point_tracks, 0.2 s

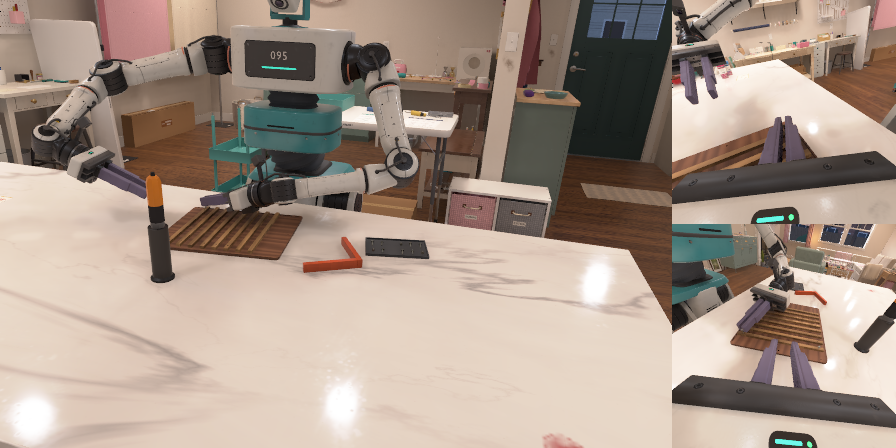R -474 -84 1249, 88 46 13, -6 36 -93, 25. L -352 -64 1373, -86 7 50, 46 -30 84, 6. Base. Camera 495, 4 -93 -37
0: (99.0, 166.6, 1.234)
1: (148.0, 186.7, 1.270)
2: (140.6, 192.1, 1.229)
10: (239.9, 195.3, 1.313)
11: (209.3, 198.5, 1.384)
12: (202.9, 201.0, 1.362)
base: (0.000, 0.000, 0.000)

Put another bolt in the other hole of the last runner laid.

0: (99.1, 166.5, 1.234)
1: (148.1, 186.7, 1.270)
2: (140.7, 192.1, 1.229)
10: (239.8, 196.1, 1.313)
11: (208.5, 199.6, 1.382)
12: (203.6, 201.5, 1.365)
